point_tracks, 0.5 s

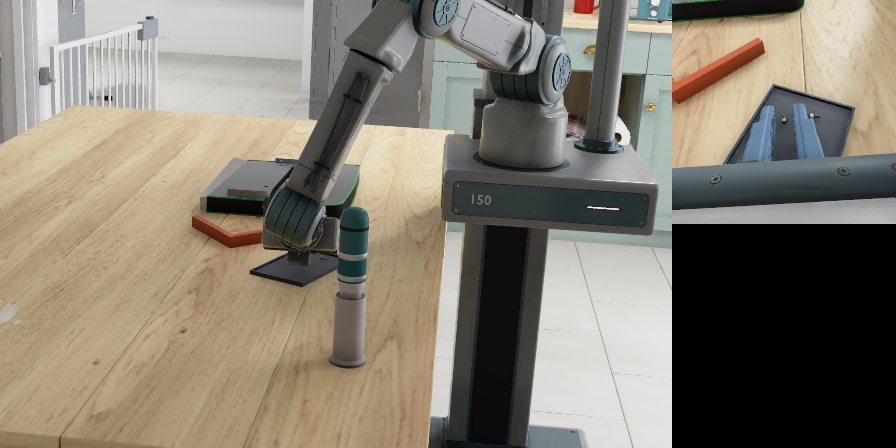R -49 34 1766, 3 20 98, 100 6 -5, 16. Base. Camera 581, 4 -96 -29
0: (298.9, 229.8, 1.648)
1: (292.5, 244.2, 1.766)
2: (315.2, 245.6, 1.765)
base: (0.000, 0.000, 0.000)

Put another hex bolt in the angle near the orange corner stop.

0: (299.4, 229.7, 1.650)
1: (293.5, 244.6, 1.768)
2: (314.3, 245.9, 1.766)
